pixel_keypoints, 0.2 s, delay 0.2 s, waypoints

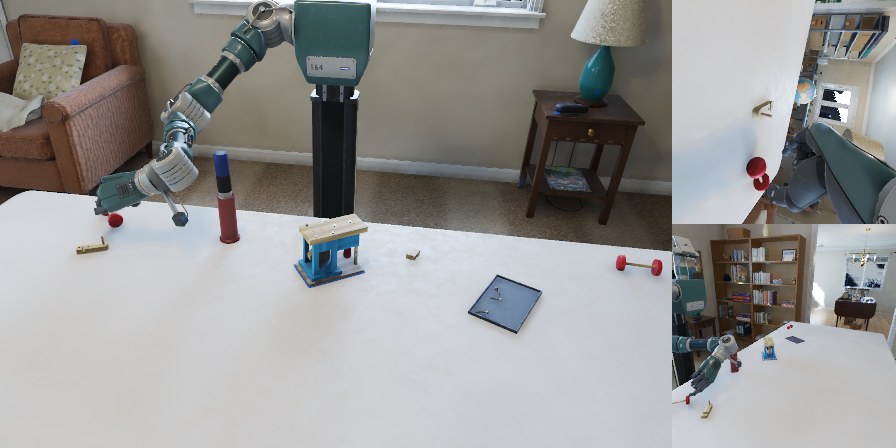R -507 -39 1217, -49 16 86, -81 29 -51, 29, tips 15 16 125, 15 77 126, 6 43 74, -10 40 66, -21 39 60. Base. Camera 662, 1 -86 -51

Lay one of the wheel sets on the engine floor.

R293441517294462516262481494t500479500i500521500m500500498r500500500l500500500 B500500500
